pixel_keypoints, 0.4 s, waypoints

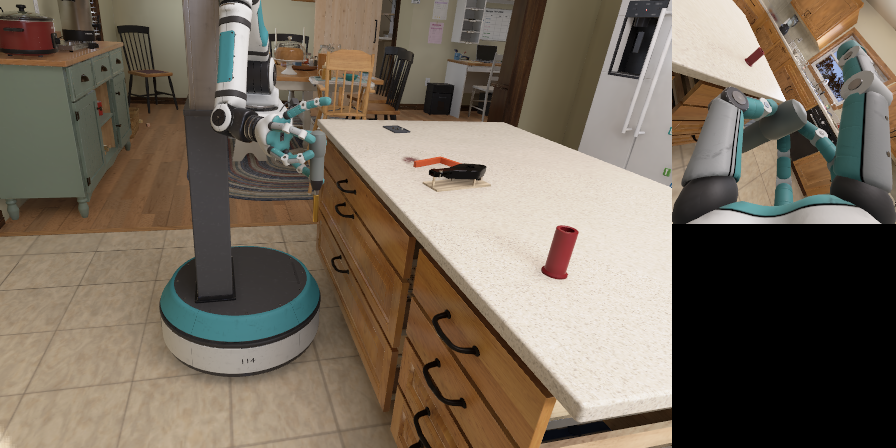R -45 -171 965, 84 30 -45, -53 32 -78, 35, tips 0 -26 143, 89 -29 145, 15 20 144, -15 20 144, -89 -29 145. Base. Camera 1184, 6 -91 -41

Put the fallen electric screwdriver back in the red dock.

R436308467485322460475325471t500527482i500499500m499478490r502480490l500500500 B500500500
